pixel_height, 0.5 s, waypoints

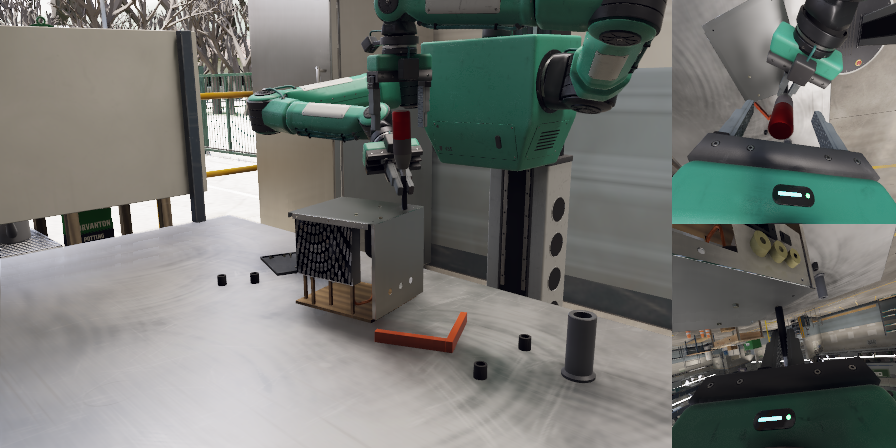R 124 206 1125, 16 50 -85, 99 -5 15, 10. L 115 85 1131, 0 100 1, 93 0 38, 86. Camera 438, -1 24 97, 100 3 0

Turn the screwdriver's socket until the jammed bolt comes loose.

R405187230500457501490 L398121353
